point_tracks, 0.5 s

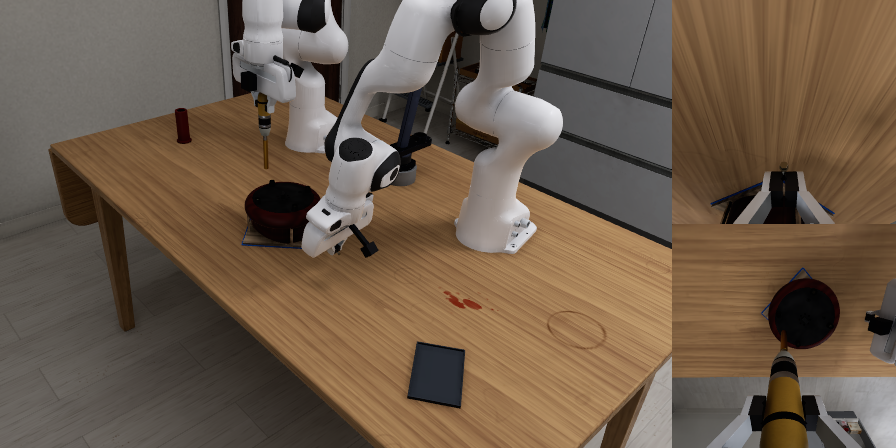R -169 -281 1454, -5 86 51, 66 41 -63, 29. L -2 55 1443, -15 74 65, -68 40 -61, 2. Camera 859, 3 -85 -53
0: (262.4, 52.5, 1.393)
1: (257.0, 100.4, 1.470)
2: (269.3, 106.6, 1.439)
10: (342.2, 207.6, 1.364)
11: (330.8, 248.6, 1.436)
12: (337.2, 244.7, 1.449)

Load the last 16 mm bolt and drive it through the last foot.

0: (262.4, 52.1, 1.392)
1: (260.6, 101.9, 1.460)
2: (265.6, 104.4, 1.448)
10: (355.3, 211.3, 1.330)
11: (336.4, 243.6, 1.417)
12: (336.9, 236.3, 1.429)
